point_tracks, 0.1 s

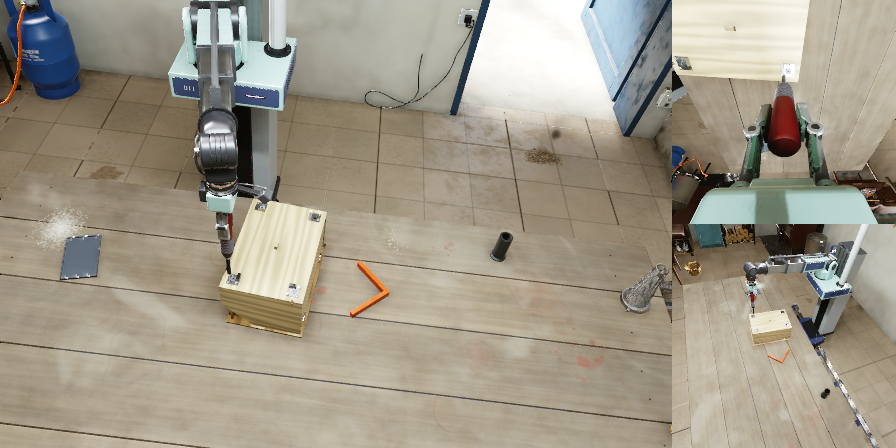R -249 7 1296, -8 66 74, -8 74 -67, 31. Base. Camera 1339, 8 -65 -75
0: (221.3, 188.5, 1.207)
1: (227.0, 217.8, 1.314)
2: (222.4, 234.7, 1.279)
base: (0.000, 0.000, 0.000)

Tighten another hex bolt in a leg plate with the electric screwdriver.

0: (221.6, 189.1, 1.206)
1: (227.2, 219.9, 1.309)
2: (223.5, 233.6, 1.282)
